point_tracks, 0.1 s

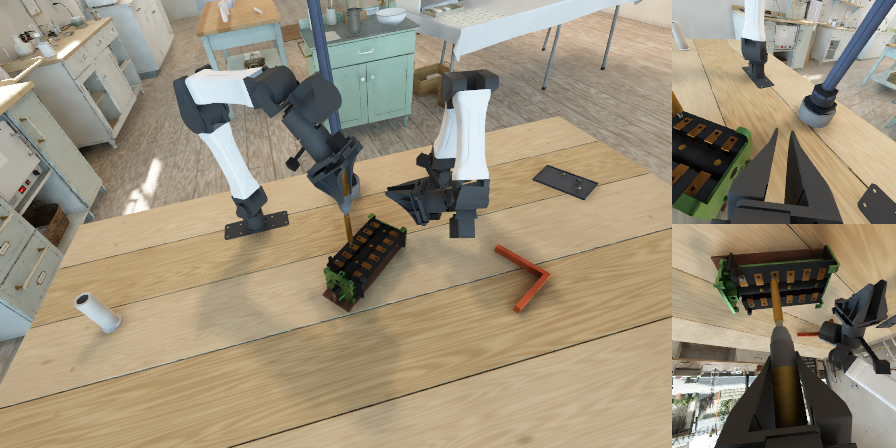R 15 -62 691, 63 73 27, 50 -65 57, 30. L 144 -87 851, -82 4 57, 42 -64 65, 16. Camera 682, -11 -70 -70
0: (305.1, 150.0, 0.658)
1: (336.3, 201.2, 0.677)
2: (347.5, 187.3, 0.705)
10: (434.9, 185.5, 0.783)
11: (391.5, 186.2, 0.863)
12: (387.3, 194.2, 0.840)

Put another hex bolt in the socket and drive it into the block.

0: (306.5, 151.2, 0.660)
1: (337.8, 201.6, 0.681)
2: (347.8, 189.0, 0.707)
10: (434.9, 185.6, 0.783)
11: (391.6, 186.3, 0.863)
12: (387.3, 194.2, 0.840)
